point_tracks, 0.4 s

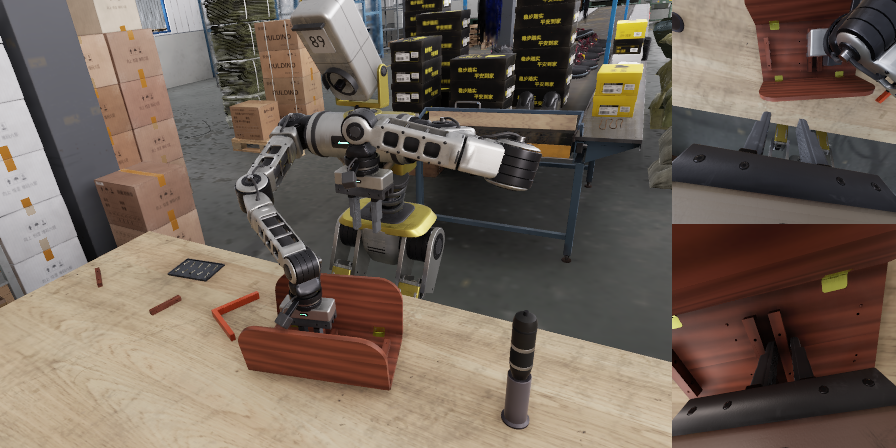R -50 274 1013, 9 90 43, -96 -4 29, 19. L 65 1 957, 9 90 43, -83 -17 53, 36. Base. Camera 1462, -10 -90 -43
0: (306.0, 301.4, 0.962)
1: (320.8, 346.7, 1.008)
2: (304.2, 344.6, 1.019)
10: (361.9, 169.7, 0.905)
11: (354.3, 221.4, 0.971)
12: (377.6, 225.9, 0.942)
base: (0.000, 0.000, 0.000)

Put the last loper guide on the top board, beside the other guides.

0: (305.9, 298.8, 0.959)
1: (320.7, 344.3, 1.005)
2: (304.1, 342.3, 1.016)
10: (361.9, 169.6, 0.905)
11: (354.3, 221.3, 0.971)
12: (377.6, 225.8, 0.942)
